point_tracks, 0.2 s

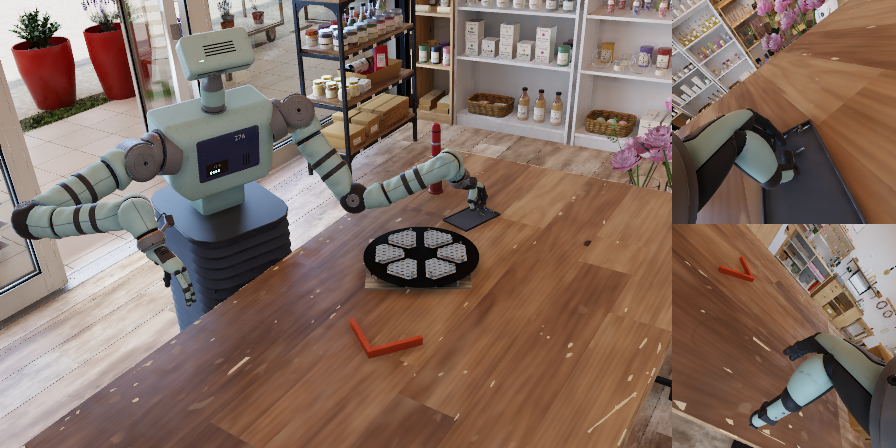R -355 153 1559, 7 88 48, 70 29 -65, 81, tips 13 -11 103, 18 87 105, 3 89 105. L 433 -43 2075, 23 93 29, -66 36 -65, 2, tips 15 -29 89, 15 -51 90, 5 -36 59. Base. Camera 1007, -7 -87 -48
0: (168.2, 245.0, 1.502)
1: (166.2, 282.8, 1.592)
2: (190.9, 298.6, 1.527)
3: (0.013, -0.011, 0.103)
4: (0.018, 0.087, 0.105)
5: (0.003, 0.089, 0.105)
10: (471.8, 171.1, 2.041)
11: (476.7, 210.2, 2.068)
12: (480.6, 207.6, 2.083)
13: (0.015, -0.029, 0.089)
14: (0.015, -0.051, 0.090)
15: (0.005, -0.036, 0.059)
base: (0.000, 0.000, 0.000)

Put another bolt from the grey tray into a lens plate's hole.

0: (168.2, 245.1, 1.502)
1: (166.1, 282.9, 1.592)
2: (190.8, 298.7, 1.527)
4: (0.018, 0.089, 0.104)
10: (472.7, 172.4, 2.040)
11: (477.7, 211.4, 2.068)
12: (481.3, 209.0, 2.081)
13: (0.015, -0.031, 0.089)
14: (0.015, -0.048, 0.090)
15: (0.005, -0.037, 0.057)
